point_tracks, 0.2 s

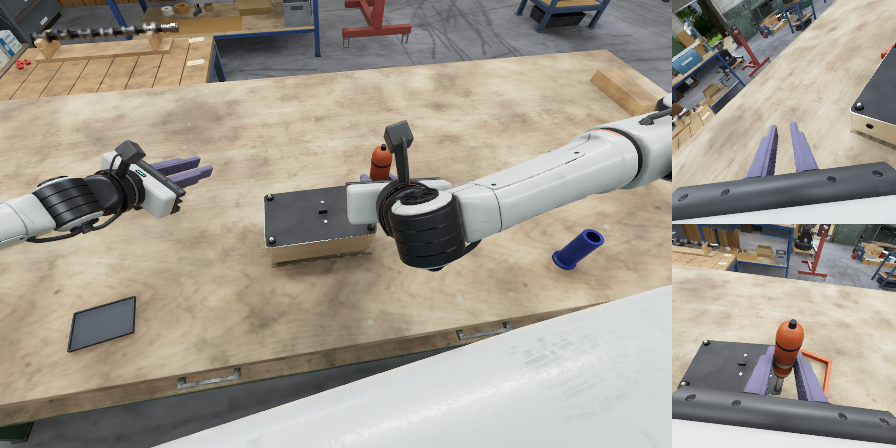R 71 -75 532, -6 -31 95, 100 -6 4, 32. L -288 -120 641, 29 -36 89, 81 59 -3, 22. Base. Head -16 55. Camera 1361, 0 -58 -81
0: (391.5, 195.4, 0.418)
1: (361.0, 181.0, 0.531)
2: (390.1, 179.4, 0.533)
10: (152.2, 179.6, 0.534)
11: (207.0, 172.0, 0.640)
12: (191.1, 160.4, 0.641)
base: (0.000, 0.000, 0.000)
head: (-0.280, 0.953)

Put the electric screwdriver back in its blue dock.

0: (391.1, 197.1, 0.422)
1: (369.5, 182.4, 0.535)
2: (380.7, 181.8, 0.536)
10: (152.5, 179.6, 0.535)
11: (207.1, 172.1, 0.641)
12: (191.3, 160.5, 0.642)
head: (-0.279, 0.953)
